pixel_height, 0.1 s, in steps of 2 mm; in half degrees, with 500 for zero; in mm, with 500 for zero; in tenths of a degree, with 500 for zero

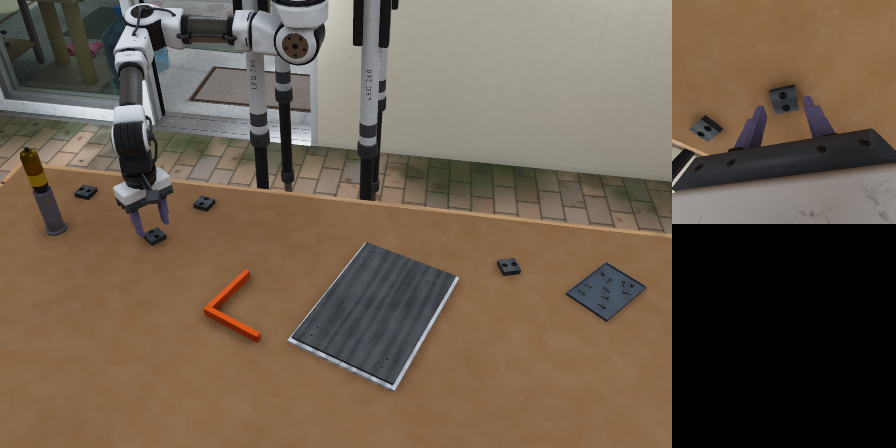R -403 869 1029, 0 100 0, -72 0 -69, 52. Base. Camera 1671, 1 64 77, 100 -1 0

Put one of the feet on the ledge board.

R151224400 B500500500
